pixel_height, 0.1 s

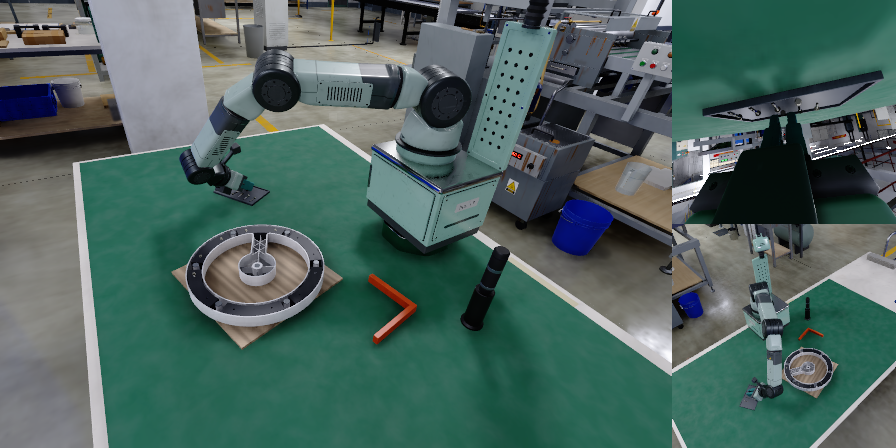R -245 591 1010, 39 62 68, -86 0 50, 11. Camera 616, 4 58 81, 100 -6 0

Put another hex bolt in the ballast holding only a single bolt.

R246185022500500500500
